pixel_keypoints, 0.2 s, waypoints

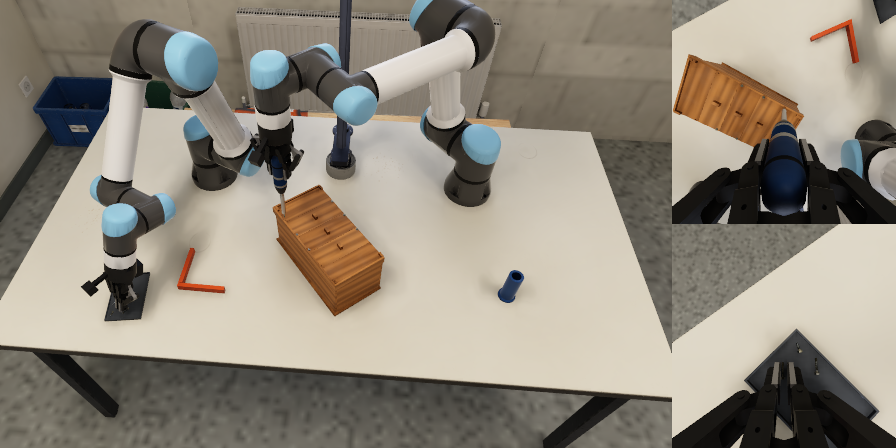R -568 207 1306, -23 79 56, -76 -51 41, 7. L -138 -134 1195, -1 64 77, -89 -36 28, 34. Camera 1197, 0 -63 -78

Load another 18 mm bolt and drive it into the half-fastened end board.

R285567502290622501283611503 L440360506435414504451422507
